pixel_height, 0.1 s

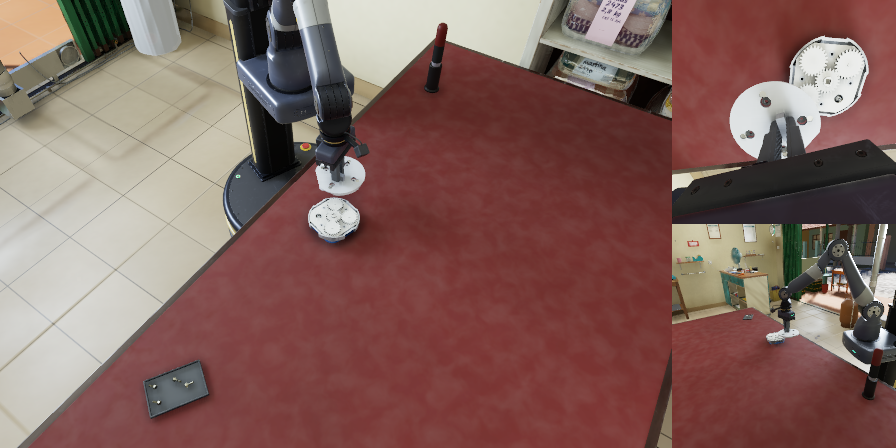R 5 874 851, 5 100 2, -48 4 -88, 10. Base. Camera 966, 0 78 62, 100 0 0

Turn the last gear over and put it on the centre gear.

R335176092500526501490 B500500500
